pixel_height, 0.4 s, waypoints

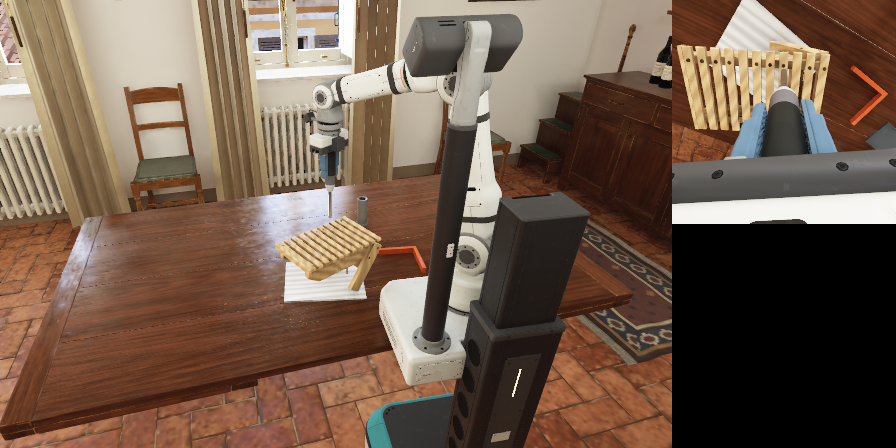R -20 526 1195, -1 100 0, 68 0 73, 31. Base. Camera 874, 0 50 86, 100 0 0

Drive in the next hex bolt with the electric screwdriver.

R335173337500500500470 B500500500
